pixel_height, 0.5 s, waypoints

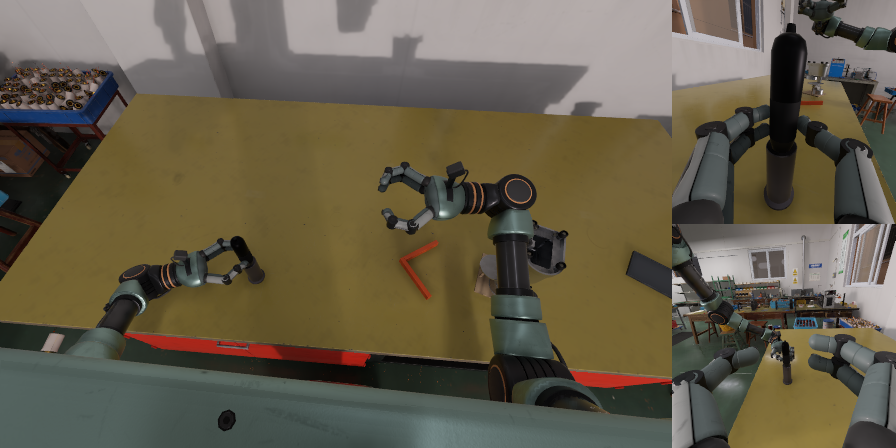R 82 437 336, -100 0 0, 0 0 100, 48, tips 0 -33 129, 12 32 130, -12 32 131. L -234 668 330, 95 0 30, 30 0 -95, 26, tips 0 21 145, 12 -21 146, -12 -22 146. Base. Camera 799, 0 84 54, 100 0 0

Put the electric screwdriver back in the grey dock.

R379197362500500500501t500500500i500500500m500500500 L241256131500500500511t500508500i500493501m500493500 B500500500
